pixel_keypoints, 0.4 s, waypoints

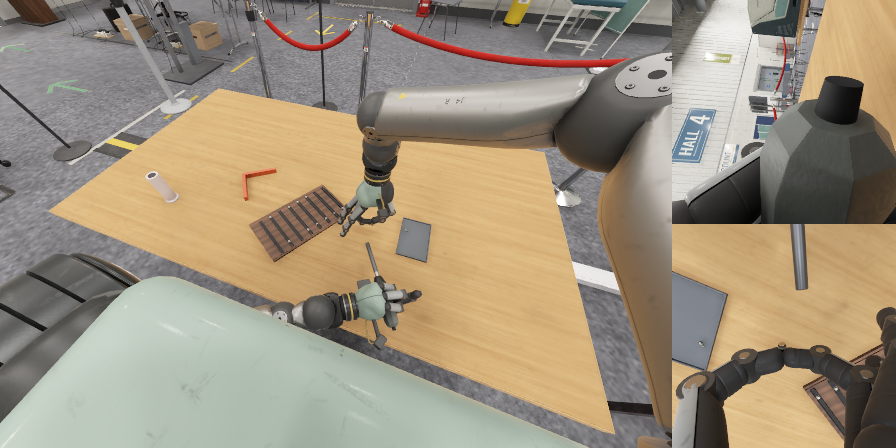R 98 -2 630, 2 69 72, -99 12 -8, 0, tips 0 -9 128, 23 82 143, 0 6 130, -23 82 143. L 189 163 530, 98 -15 10, 0 58 82, 0, tips 0 4 140, 23 33 49, 0 18 74, -23 33 49. Base. Head 20 55. Camera 638, 0 -57 -82

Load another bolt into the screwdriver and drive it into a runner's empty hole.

R531464506531512505524514505t500502498i500500500m500497499r500500500 L530615496578604497580600497t500493498i494455472m506471447r506453471 B500500500
